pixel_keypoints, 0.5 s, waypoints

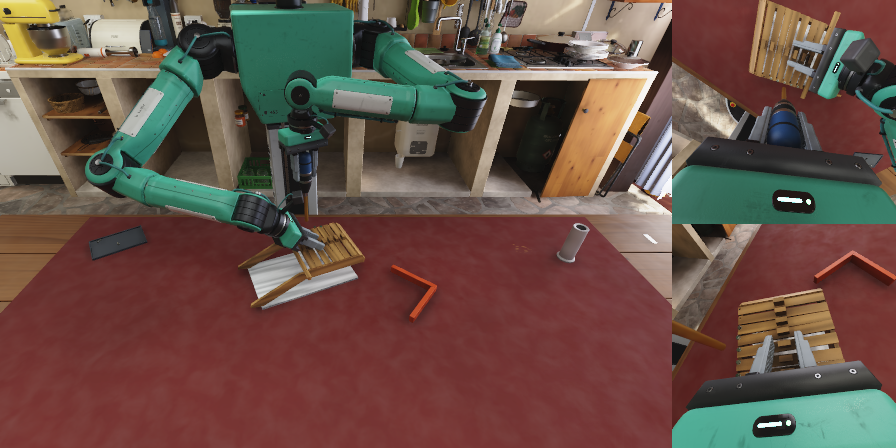R -53 46 944, 68 35 65, 42 55 -73, 30. L -80 -129 908, -2 80 60, -85 30 -42, 36. Base. Camera 700, 1 -80 -60

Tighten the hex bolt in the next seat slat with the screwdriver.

R445503503476518503483535504 L468364500461434503478428498 B500500500
